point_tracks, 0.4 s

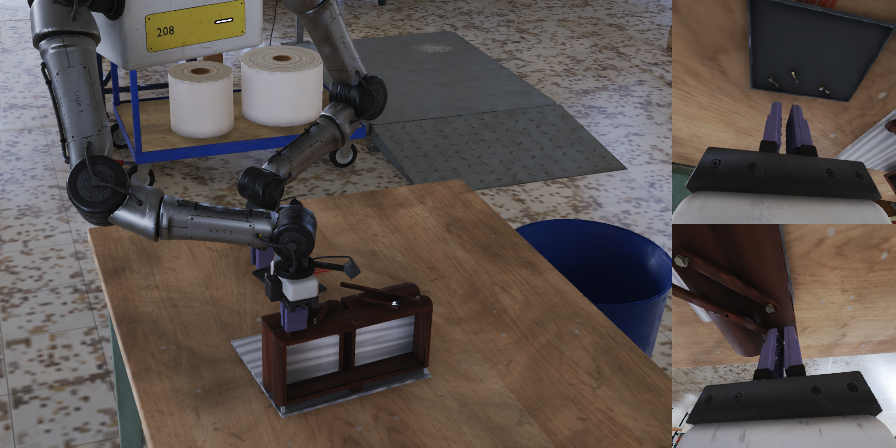R -72 168 1810, -2 89 46, 40 43 -81, 6. L -158 76 2246, -2 88 47, 57 39 -72, 10. Base. Camera 1174, 2 -89 -46
0: (293.4, 259.9, 1.754)
1: (290.4, 316.4, 1.821)
2: (295.9, 324.1, 1.799)
10: (260.4, 208.7, 2.190)
11: (264.8, 261.5, 2.235)
12: (257.6, 255.6, 2.257)
base: (0.000, 0.000, 0.000)

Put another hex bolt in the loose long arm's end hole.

0: (292.8, 261.9, 1.755)
1: (292.2, 318.9, 1.820)
2: (293.3, 325.2, 1.802)
10: (260.4, 208.6, 2.191)
11: (264.8, 261.3, 2.236)
12: (257.5, 255.5, 2.258)
